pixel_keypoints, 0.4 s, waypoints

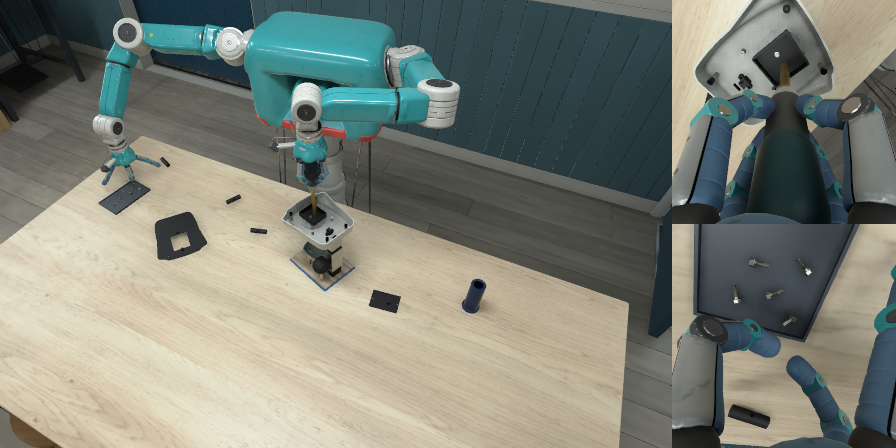R -724 -169 1581, 1 67 74, -47 -65 60, 12, tips 0 -13 111, 92 0 112, 0 12 111, -96 0 108. L -60 -121 1130, 1 67 74, -80 -44 41, 22, tips 0 20 123, 17 0 123, 0 -16 123, -18 0 123. Base. Camera 1079, -1 -67 -74

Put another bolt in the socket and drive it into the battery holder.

R284388500298433498296423502t500499500i504500496m500499500r500500500 L473371502471426499480432504t502478487i469499478m509532476r529500480 B500500500
